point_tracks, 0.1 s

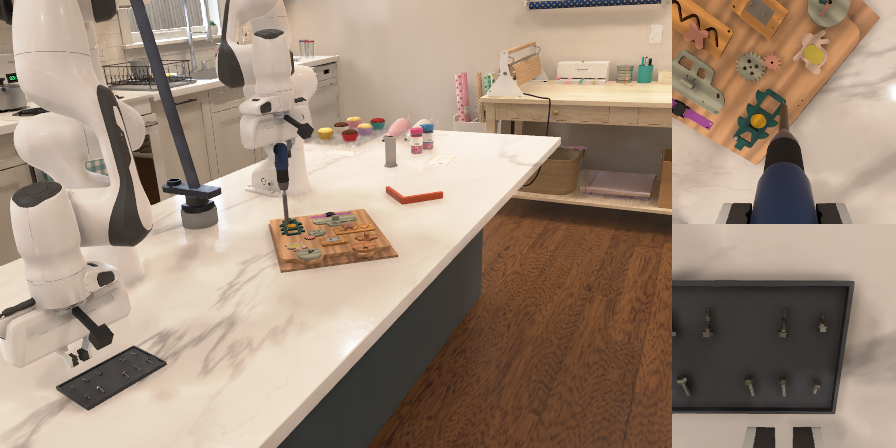R -422 215 974, 6 93 35, -61 31 -73, 10. L -134 -167 1442, 6 94 34, -67 29 -68, 35. Camera 567, -6 -94 -35
0: (60.3, 289.1, 0.932)
1: (85.0, 350.8, 0.985)
2: (68.2, 359.3, 0.964)
10: (274.8, 103.8, 1.401)
11: (271.2, 156.2, 1.423)
12: (287.8, 151.4, 1.460)

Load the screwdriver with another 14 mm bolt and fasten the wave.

0: (60.6, 290.3, 0.933)
1: (85.3, 351.8, 0.986)
2: (68.4, 360.4, 0.964)
10: (274.9, 104.2, 1.401)
11: (272.8, 156.2, 1.427)
12: (286.4, 152.2, 1.457)
